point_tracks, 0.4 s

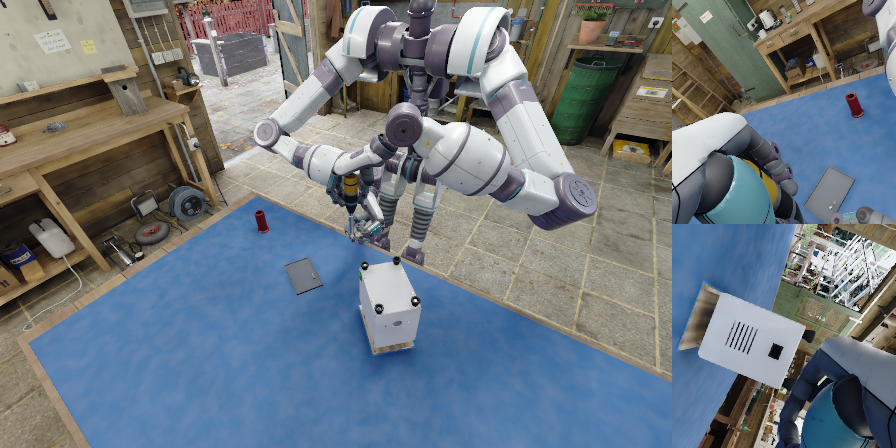R 47 45 956, -71 61 -37, 67 40 -63, 0, tips 24 50 133, 28 67 135, 9 55 84. L 42 -72 870, 1 77 64, 100 4 -7, 26, tips 23 -33 153, 34 -77 154, 8 -82 154. Base. Camera 843, -5 -77 -64
0: (376.0, 214.4, 1.000)
1: (348.0, 236.3, 0.962)
2: (352.6, 239.1, 0.949)
3: (0.024, 0.050, 0.133)
4: (0.028, 0.067, 0.135)
5: (0.009, 0.055, 0.084)
10: (351.0, 158.4, 0.794)
11: (358.3, 197.6, 0.869)
12: (341.8, 197.0, 0.872)
13: (0.023, -0.033, 0.153)
14: (0.034, -0.077, 0.154)
15: (0.008, -0.082, 0.154)
base: (0.000, 0.000, 0.000)

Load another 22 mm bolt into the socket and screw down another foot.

0: (376.1, 214.3, 1.000)
1: (347.9, 236.2, 0.962)
2: (352.6, 239.1, 0.949)
3: (0.025, 0.052, 0.132)
4: (0.029, 0.064, 0.133)
5: (0.008, 0.054, 0.085)
10: (351.8, 160.5, 0.800)
11: (355.7, 199.1, 0.876)
12: (344.7, 199.4, 0.874)
13: (0.023, -0.060, 0.145)
14: (0.033, -0.068, 0.152)
15: (0.008, -0.065, 0.147)
